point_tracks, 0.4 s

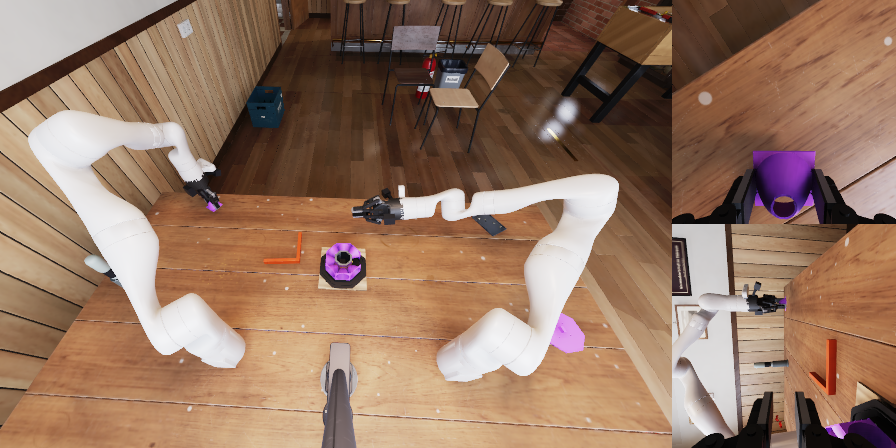R 82 -42 868, -98 7 17, 18 62 77, 18. L -514 -91 1024, 8 62 78, 82 40 -40, 45. Camera 819, 0 -62 -79
0: (393.3, 208.3, 0.847)
1: (357.7, 207.4, 0.853)
2: (358.8, 214.5, 0.882)
10: (195.8, 179.1, 0.930)
11: (215.7, 204.0, 1.011)
12: (206.0, 198.2, 1.037)

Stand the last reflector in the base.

0: (393.2, 208.4, 0.847)
1: (357.7, 207.5, 0.853)
2: (358.8, 214.5, 0.882)
10: (208.9, 180.9, 0.909)
11: (234.7, 202.4, 0.986)
12: (223.2, 203.1, 1.008)
